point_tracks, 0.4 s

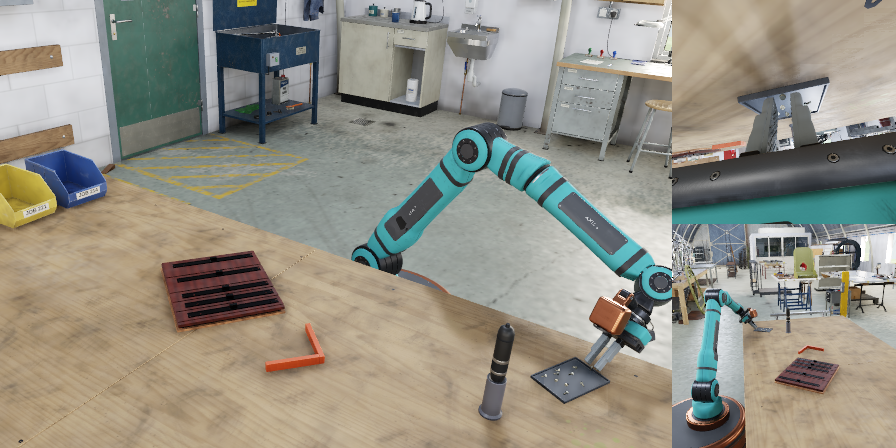R 588 312 1355, -65 76 -4, 50 39 -77, 16. Base. Camera 858, 5 -90 -43
0: (627.3, 319.9, 1.359)
1: (587.6, 356.2, 1.369)
2: (600.7, 365.0, 1.341)
base: (0.000, 0.000, 0.000)

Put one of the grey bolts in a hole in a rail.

0: (626.8, 320.5, 1.359)
1: (587.9, 357.3, 1.367)
2: (599.5, 365.1, 1.342)
